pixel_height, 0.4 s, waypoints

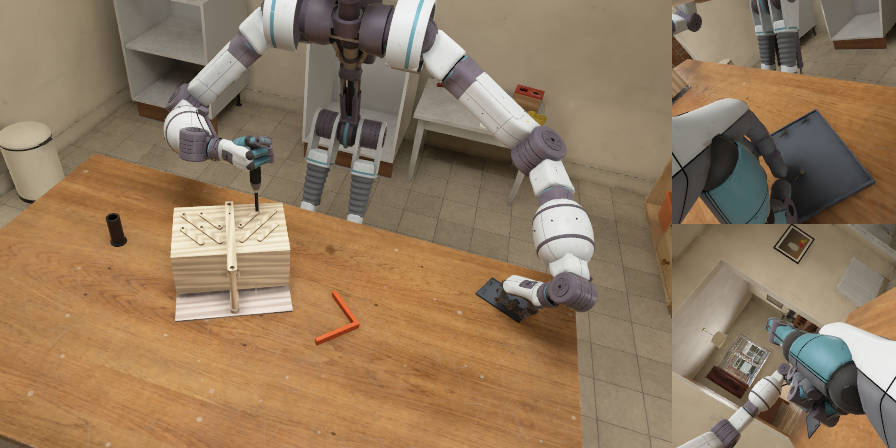R -79 784 1199, 95 -5 31, 31 -3 -95, 0, tips 84 118 99, 32 46 76, 7 44 71. L 596 1122 969, 5 99 10, 70 4 -71, 0, tips 24 -46 133, 27 -71 136, 9 -54 93. Base. Camera 1150, 6 65 75, 100 -8 0

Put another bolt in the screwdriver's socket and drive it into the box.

R281147364502500499500t500501500i500503499m500503497 L510308029500500500501t500499500i500501500m500500500 B500500500
